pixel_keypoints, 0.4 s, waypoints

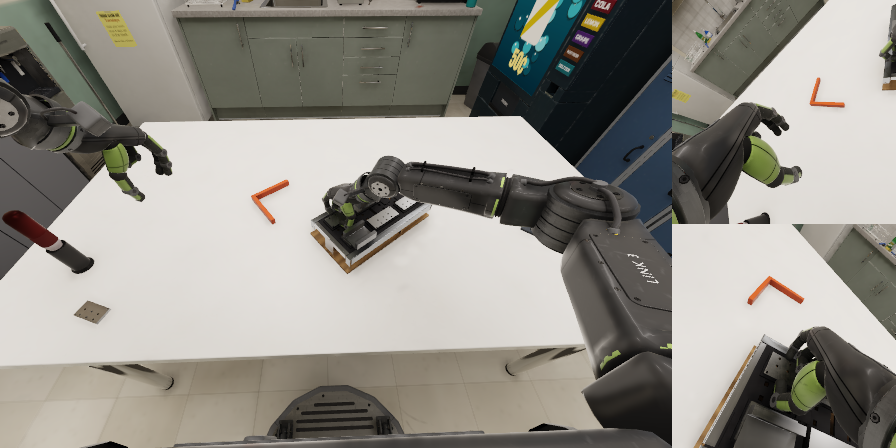R 1 -9 683, -12 72 68, -62 -59 52, 18, tips 16 24 107, 17 70 107, 6 45 62, -11 43 55, -21 42 51. L -345 -80 474, 0 65 76, -14 75 -64, 58, tips 15 -10 124, 24 -83 125, 7 -83 125, -10 -41 66, -21 -39 59. Base. Head -2 49. Camera 572, 0 -65 -76

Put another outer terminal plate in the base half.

R506438500505501497494486503t500494500i499505500m500499503r500499503l500499502 L271342500303454504326417497t500500500i499500500m500500500r500500500l500500500 B500500500
